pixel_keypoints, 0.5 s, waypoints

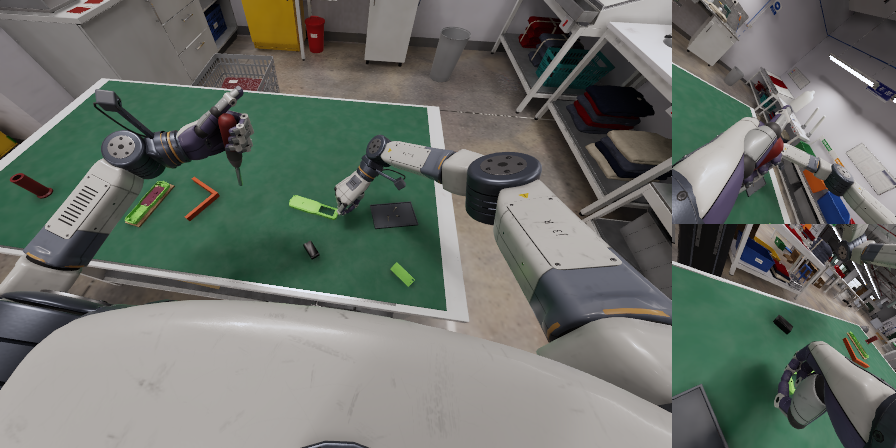R 39 -42 747, -9 52 85, -80 47 -37, 0, tips 19 41 105, 19 53 107, 7 45 64, -10 43 57, -22 42 52. L -157 -168 427, 95 27 -16, -31 82 -48, 0, tips 65 -96 79, 21 -39 81, 5 -35 75, -11 -28 64, -28 -42 74. Base. Head 9 60. Camera 657, 0 -50 -87

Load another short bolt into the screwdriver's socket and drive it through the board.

R531436448522466462518471460t502515490i503484488m500501499r500501499l501499500 L364348499415371499420361498t500500501i500500495m500499495r500499496l500499500 B500500500 E499500
